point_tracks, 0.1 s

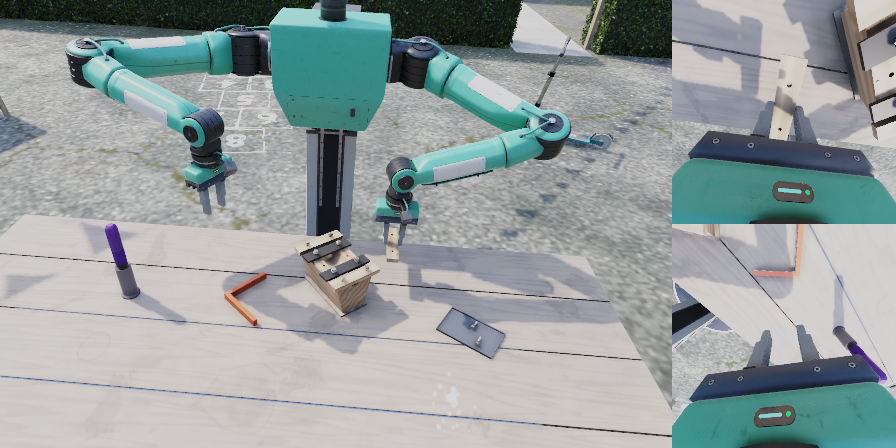R -302 -47 1144, -4 81 59, -56 47 -68, 37. L 157 44 1275, -4 81 59, -100 -8 4, 29. Base. Camera 1659, 4 -81 -59
0: (207.3, 161.5, 1.073)
1: (221.7, 199.2, 1.163)
2: (204.7, 209.5, 1.125)
10: (397.0, 202.9, 1.204)
11: (382.9, 238.3, 1.276)
12: (400.8, 239.7, 1.274)
base: (0.000, 0.000, 0.000)

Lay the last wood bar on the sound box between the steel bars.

0: (207.4, 161.4, 1.073)
1: (221.8, 199.1, 1.164)
2: (204.8, 209.4, 1.125)
10: (391.7, 190.6, 1.170)
11: (379.3, 227.4, 1.243)
12: (394.1, 229.4, 1.238)
